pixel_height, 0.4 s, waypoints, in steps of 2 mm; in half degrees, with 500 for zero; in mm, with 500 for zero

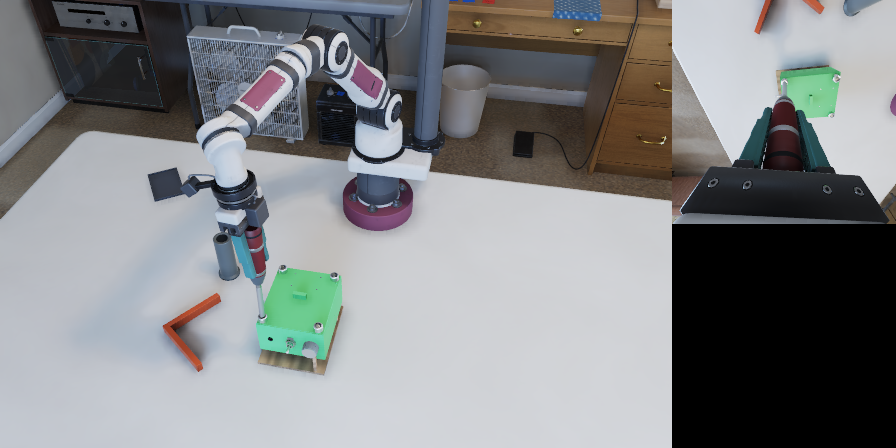R -162 771 743, 10 99 -6, 41 1 91, 34. Camera 1787, -2 68 73, 100 3 0

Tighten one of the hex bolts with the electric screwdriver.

R255260509500500499490
